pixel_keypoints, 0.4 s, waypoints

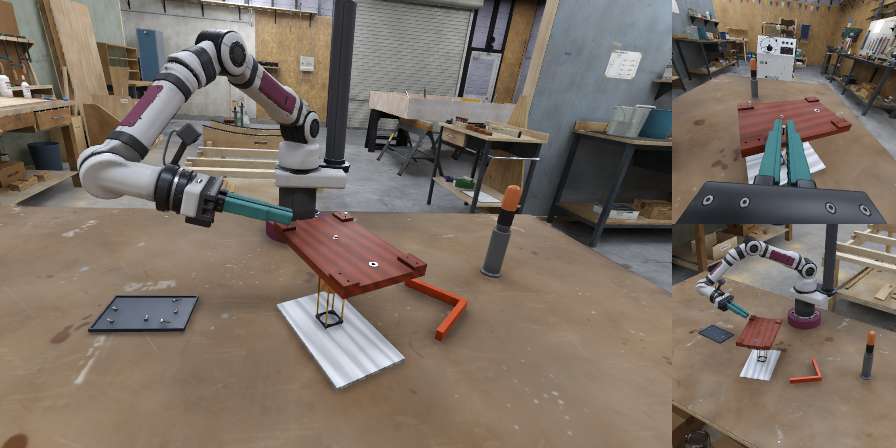R -79 -13 534, 94 23 26, 15 39 -91, 6. Camera 407, 7 -92 -38

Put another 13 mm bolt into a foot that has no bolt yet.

R367454510447480504447488515
